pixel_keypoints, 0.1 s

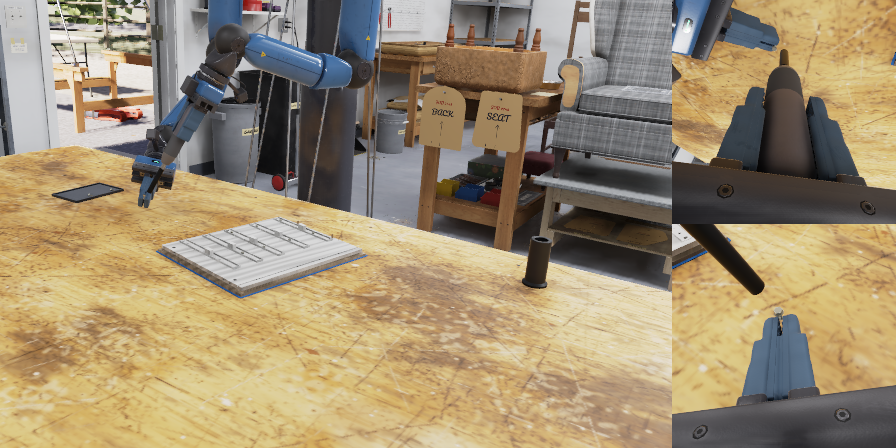R -438 -56 1459, -2 70 -71, -97 -20 -17, 2. L -338 -203 1400, -52 84 17, 45 44 -78, 31. Base. Camera 1244, 5 -95 -32

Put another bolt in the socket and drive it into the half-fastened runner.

R322413499313463499306461499 L373290500348363509345358491 B500500500
